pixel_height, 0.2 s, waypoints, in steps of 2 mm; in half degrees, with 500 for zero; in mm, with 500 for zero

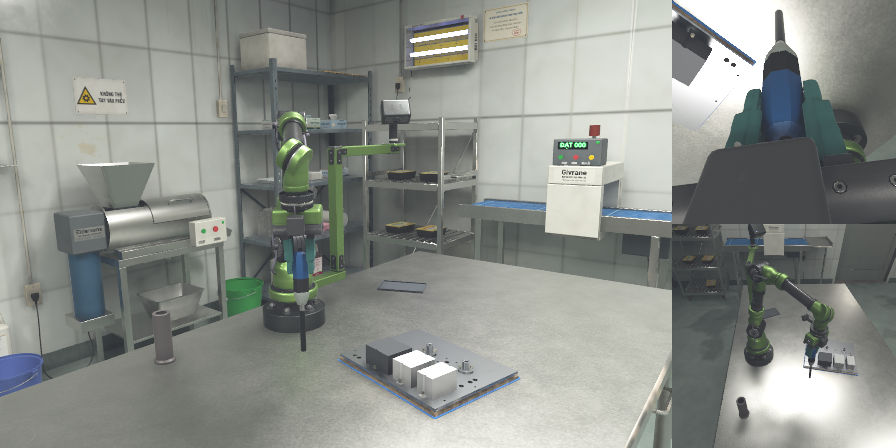R -76 259 978, 1 99 11, -100 1 5, 30. Camera 1259, 0 18 98, 100 2 0

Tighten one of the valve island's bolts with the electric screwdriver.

R326270496502469498470
